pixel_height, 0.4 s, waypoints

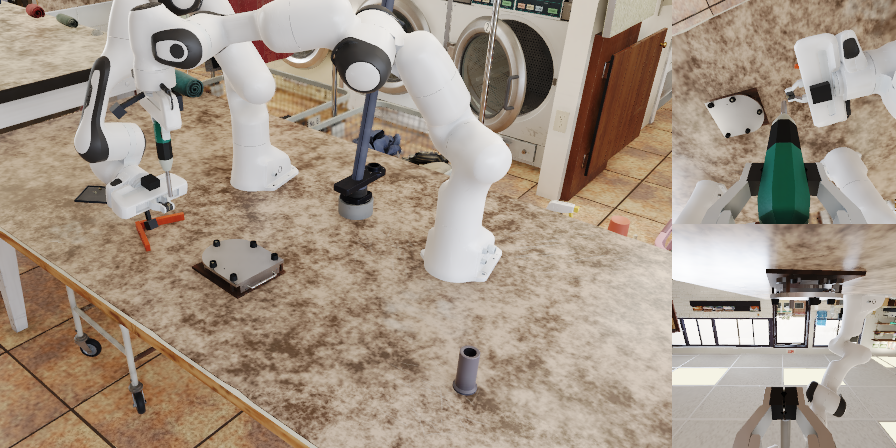R -413 802 1441, 76 16 -63, 64 0 77, 2. L -397 592 1430, 0 100 0, -52 0 85, 33. Camera 924, 1 51 86, 100 -2 0

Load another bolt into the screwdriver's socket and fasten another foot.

R169208121500500500498 L161129334500500500467
